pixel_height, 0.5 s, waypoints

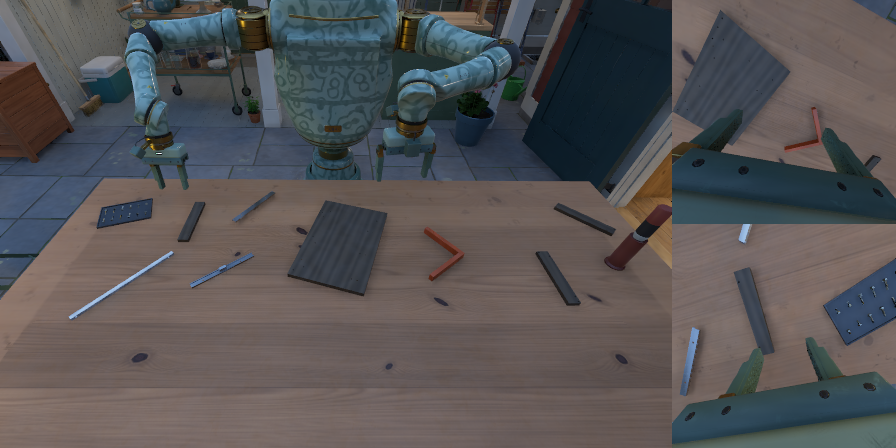R -474 593 781, 1 99 -17, -100 1 3, 60. L 173 486 694, 0 100 0, 99 0 16, 110. Base. Camera 690, 1 69 72, 100 -1 0

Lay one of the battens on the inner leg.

R174191086509557484495 L401173203
